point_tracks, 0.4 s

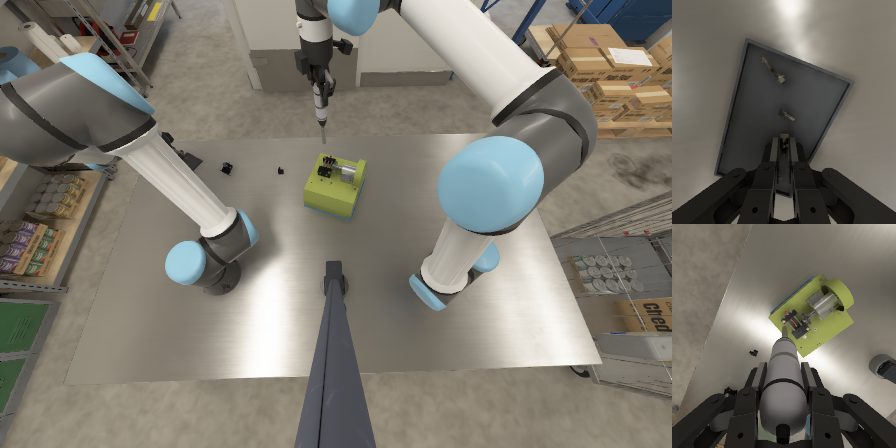R -44 -368 638, 0 39 92, 53 78 -34, 34. L -699 -277 996, 3 40 92, -98 -14 10, 8. Camera 840, 0 -39 -92
0: (316.1, 46.7, 0.528)
1: (314.8, 88.2, 0.647)
2: (324.4, 99.4, 0.629)
10: (157.1, 140.8, 0.886)
11: (174.8, 160.3, 0.997)
12: (180.6, 161.0, 0.994)

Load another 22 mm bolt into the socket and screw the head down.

0: (316.1, 46.2, 0.527)
1: (315.6, 88.8, 0.645)
2: (323.5, 98.0, 0.630)
10: (157.2, 140.9, 0.886)
11: (175.6, 160.4, 0.997)
12: (179.8, 160.9, 0.995)
